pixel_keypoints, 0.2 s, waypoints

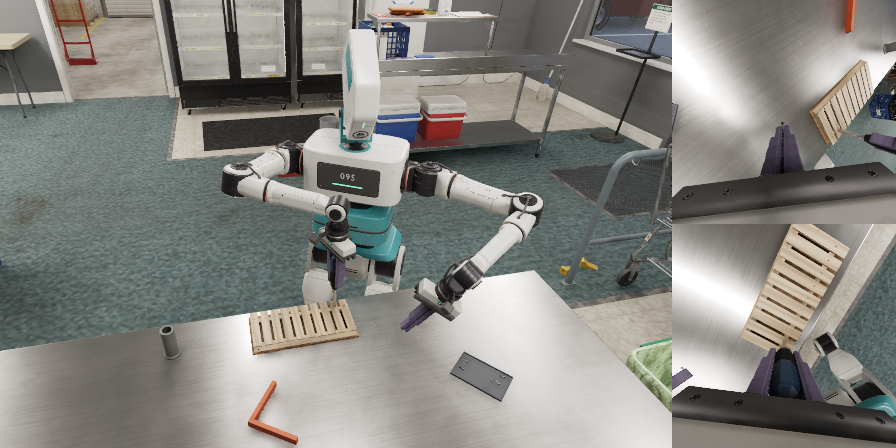R -1 174 1369, -3 84 55, -55 -47 69, 30. L 204 296 1294, -52 63 57, -83 -54 -16, 2. Base. Camera 1035, 3 -83 -55

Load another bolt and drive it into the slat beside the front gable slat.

R500538502500586509497581494 L586615508557643508559649505 B500500500
